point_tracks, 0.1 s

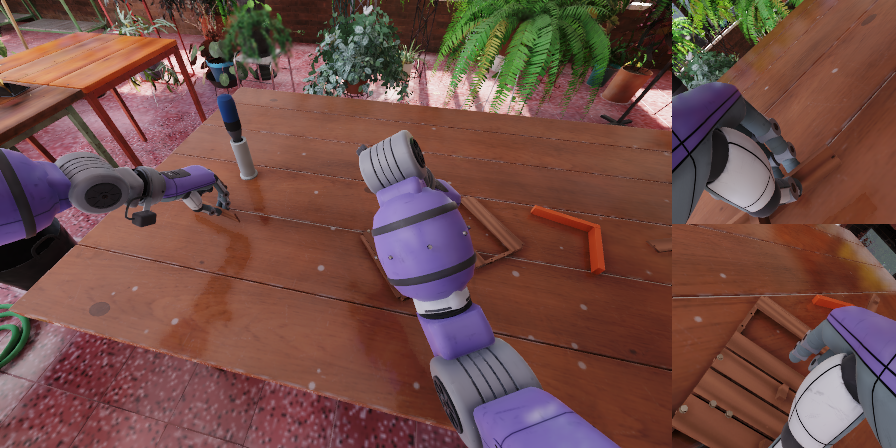R 176 -4 534, 6 63 78, 92 -34 21, 72, tips 15 -12 123, 15 106 124, 7 44 74, -10 41 66. L -256 -35 578, 12 49 86, -55 75 -36, 0, tips 16 -40 123, 24 -56 125, 6 -53 125, -10 -43 55. Base. Head 13 50. Camera 480, 0 -64 -77
0: (436.7, 175.7, 0.440)
1: (402.7, 229.1, 0.524)
2: (441.4, 213.6, 0.543)
3: (0.015, -0.012, 0.123)
4: (0.015, 0.106, 0.124)
5: (0.007, 0.044, 0.074)
6: (-0.010, 0.041, 0.066)
10: (184.7, 170.6, 0.475)
11: (214.7, 210.5, 0.575)
12: (221.2, 203.8, 0.582)
13: (0.016, -0.040, 0.123)
14: (0.024, -0.056, 0.125)
15: (0.006, -0.053, 0.125)
16: (-0.010, -0.043, 0.055)
base: (0.000, 0.000, 0.000)
head: (0.225, 0.874)

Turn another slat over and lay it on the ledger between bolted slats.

0: (436.8, 175.7, 0.440)
1: (402.7, 229.1, 0.524)
2: (441.4, 213.6, 0.543)
5: (0.007, 0.043, 0.074)
13: (0.016, -0.051, 0.119)
14: (0.022, -0.050, 0.123)
15: (0.005, -0.047, 0.121)
16: (-0.010, -0.042, 0.056)
head: (0.223, 0.874)
